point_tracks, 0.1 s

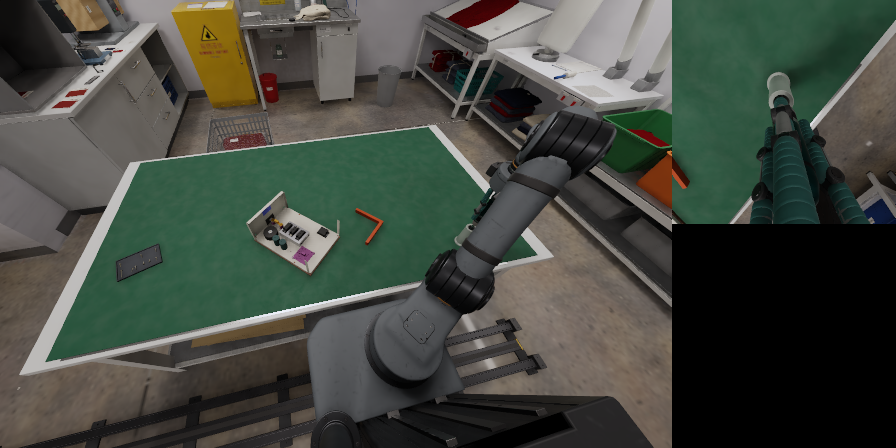R 506 -26 776, -1 59 80, 100 4 -2, 30. Base. Camera 770, 0 -60 -80
0: (501.9, 190.9, 0.680)
1: (473.6, 215.2, 0.777)
2: (488.2, 215.8, 0.776)
base: (0.000, 0.000, 0.000)

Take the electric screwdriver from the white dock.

0: (508.6, 182.7, 0.653)
1: (482.8, 209.1, 0.750)
2: (489.1, 209.3, 0.749)
